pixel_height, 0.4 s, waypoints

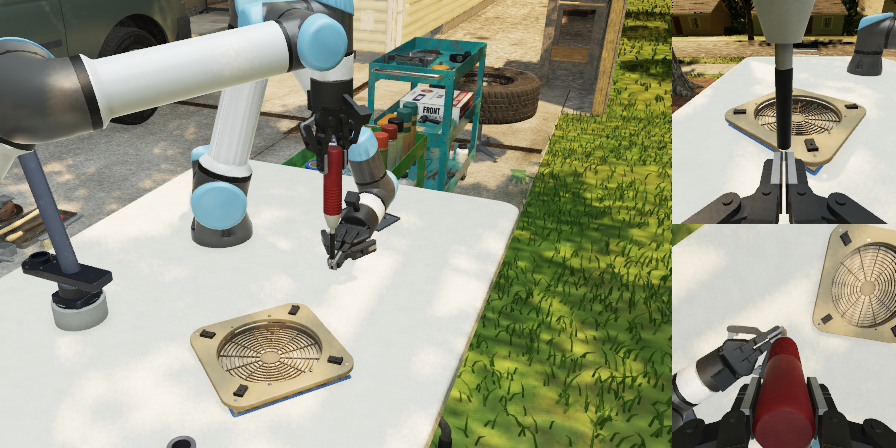R -3 416 1123, 2 100 -2, -80 0 -61, 35. L 8 638 1144, -38 19 -91, -92 0 39, 2. Camera 732, 0 44 90, 100 -1 0

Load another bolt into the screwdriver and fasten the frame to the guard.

R331157316500476500490 L336258094500500500498
